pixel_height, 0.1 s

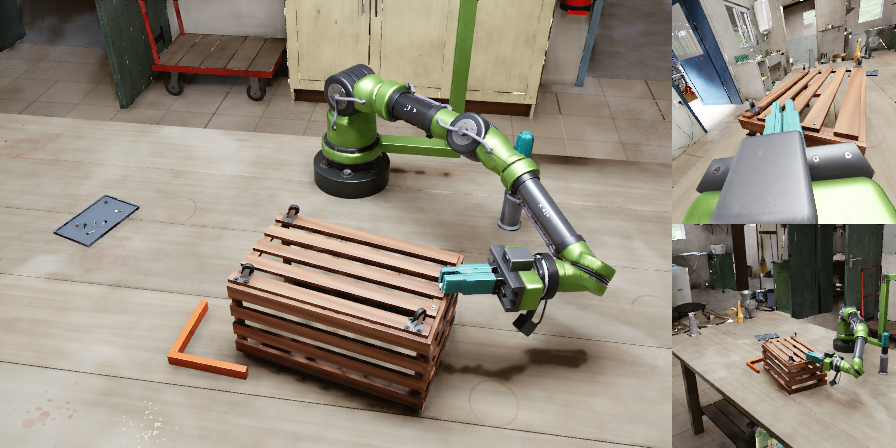R 158 637 692, -99 -8 -14, -14 1 99, 6. Camera 805, -1 61 79, 100 1 0

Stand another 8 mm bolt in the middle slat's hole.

R447282165500500499498
